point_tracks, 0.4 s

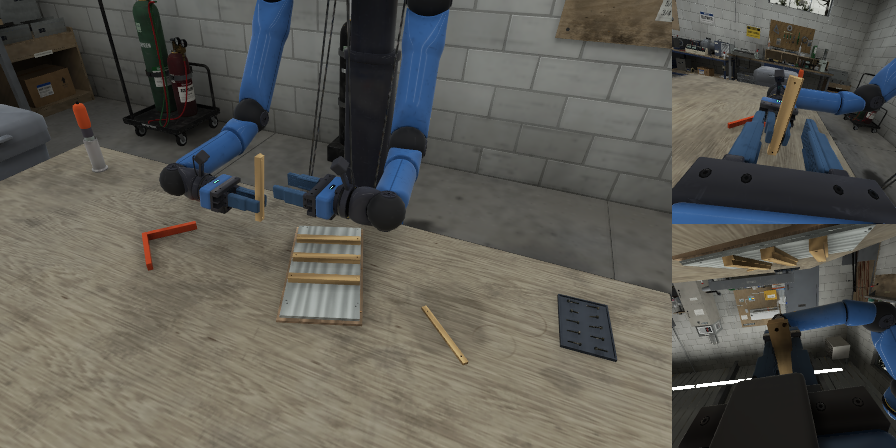R -177 -48 976, 93 26 -27, 37 -46 81, 21. L -104 -80 912, -90 -25 35, 43 -52 74, 48. Base. Camera 665, 1 -82 -58
0: (211.6, 189.1, 1.009)
1: (251.9, 205.9, 0.960)
2: (261.2, 198.2, 0.993)
10: (337.0, 198.1, 0.870)
11: (293.6, 177.8, 0.937)
12: (277.0, 192.5, 0.887)
base: (0.000, 0.000, 0.000)

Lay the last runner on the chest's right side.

0: (213.7, 186.0, 1.009)
1: (254.8, 200.0, 0.961)
2: (259.7, 195.7, 0.976)
10: (336.9, 198.1, 0.870)
11: (293.5, 177.9, 0.937)
12: (277.0, 192.6, 0.887)
